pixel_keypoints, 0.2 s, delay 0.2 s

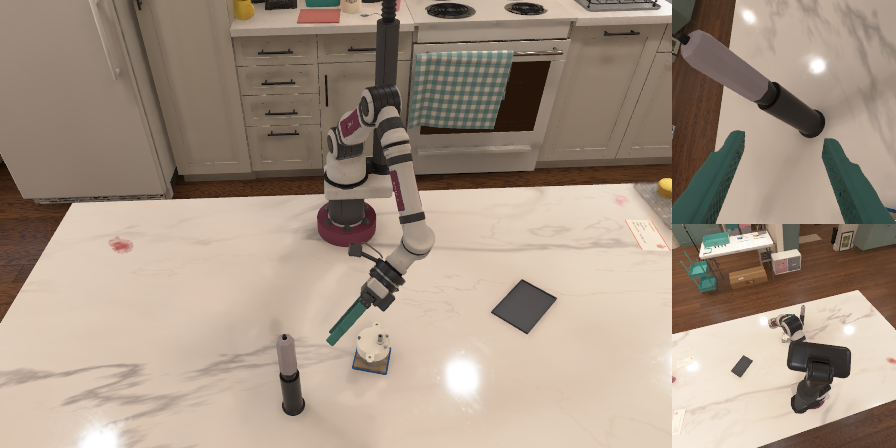R -3 217 998, -66 75 5, 7 -1 100, 61. Camera 964, -2 -77 -64

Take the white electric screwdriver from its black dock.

R529596507496680501483652493
